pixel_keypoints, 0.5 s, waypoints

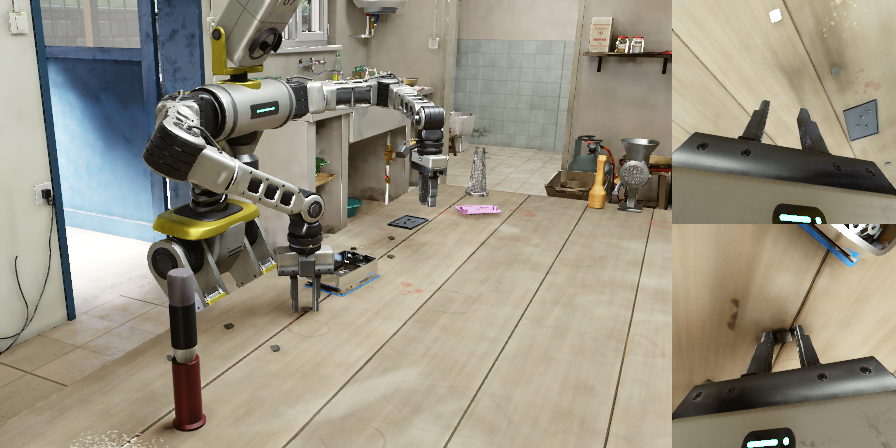R -62 165 1338, -1 96 28, 99 -3 13, 30. L 235 -62 1686, 0 96 28, -30 -27 92, 40. Base. Camera 553, 1 -96 -29

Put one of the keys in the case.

R468534497463618498475617496 L592394500 B500500500
